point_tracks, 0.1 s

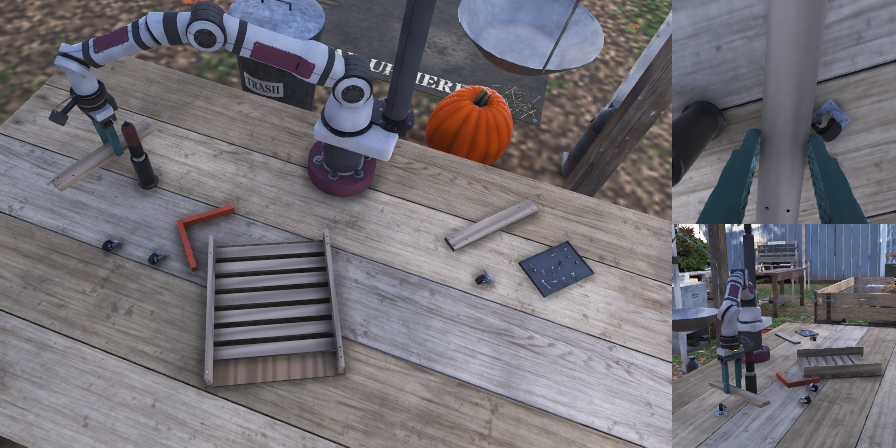R -527 -185 1183, -7 54 84, -75 -58 32, 37. Camera 986, 7 -56 -83
0: (94.4, 106.7, 1.083)
1: (118.8, 150.7, 1.174)
2: (104.0, 138.0, 1.192)

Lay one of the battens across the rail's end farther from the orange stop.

0: (86.8, 124.2, 1.052)
1: (107.9, 162.3, 1.151)
2: (100.7, 158.8, 1.155)
